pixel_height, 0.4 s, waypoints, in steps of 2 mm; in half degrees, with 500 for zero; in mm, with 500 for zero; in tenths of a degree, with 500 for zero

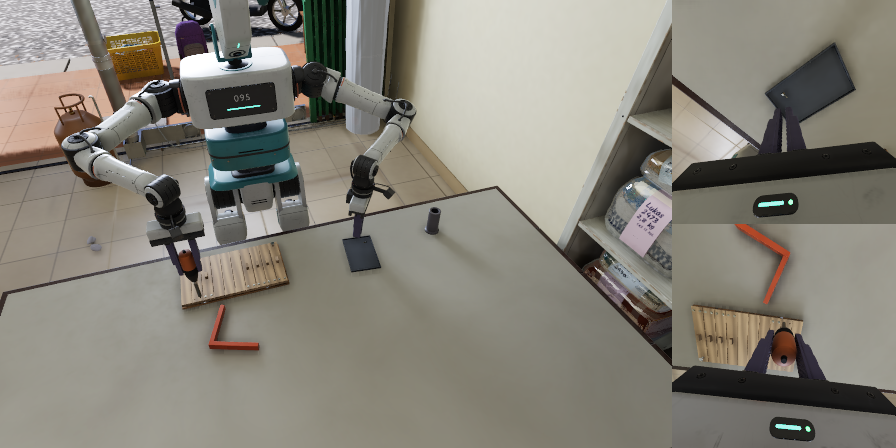R -409 852 793, 0 100 0, -96 0 -29, 37. L 56 959 1045, -7 100 2, -28 0 -96, 8. Base. Camera 1761, -1 66 75, 100 2 0

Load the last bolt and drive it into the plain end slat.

R189266455500500500490 L357231401500494500501
